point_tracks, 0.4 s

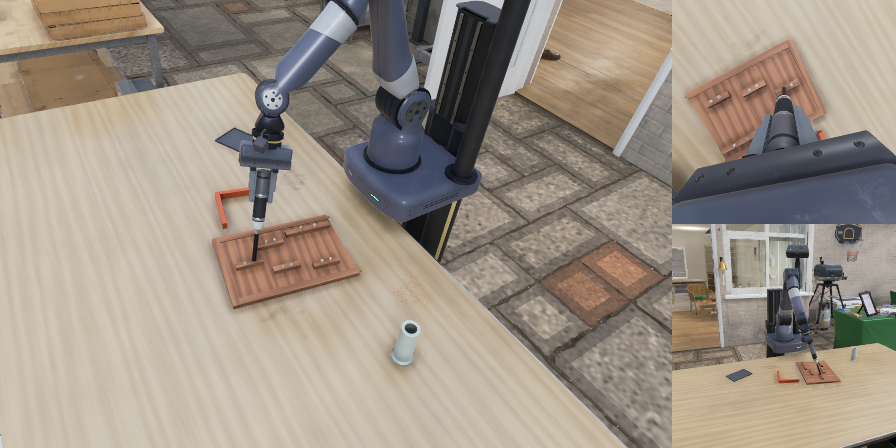R -171 -62 1091, -16 92 35, -95 -5 -30, 30. Base. Camera 1641, 8 -73 -68
0: (265.6, 144.0, 1.049)
1: (270.8, 196.4, 1.098)
2: (249.0, 194.9, 1.083)
base: (0.000, 0.000, 0.000)

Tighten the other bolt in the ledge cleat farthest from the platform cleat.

0: (270.2, 138.8, 1.072)
1: (267.2, 190.9, 1.108)
2: (258.2, 189.9, 1.101)
